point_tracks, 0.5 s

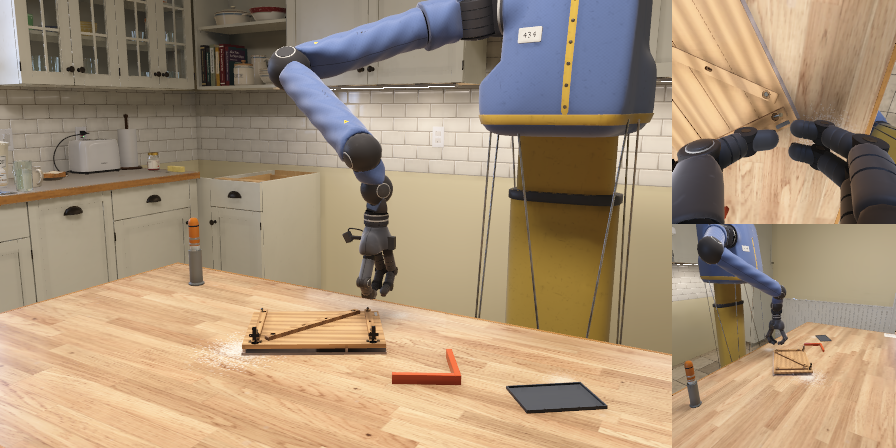R 96 176 1487, 0 98 19, 48 -17 86, 12, tips 0 -18 159, 15 16 160, -15 17 160. Base. Camera 523, 0 -98 -19
0: (374.9, 247.0, 1.464)
1: (371.6, 296.5, 1.474)
2: (377.1, 293.0, 1.501)
3: (0.000, -0.018, 0.159)
4: (0.015, 0.016, 0.160)
5: (-0.015, 0.017, 0.160)
base: (0.000, 0.000, 0.000)

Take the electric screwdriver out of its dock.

0: (374.7, 246.7, 1.466)
1: (371.4, 296.3, 1.475)
2: (376.9, 292.8, 1.502)
5: (-0.015, 0.016, 0.160)
base: (-0.002, 0.006, -0.196)
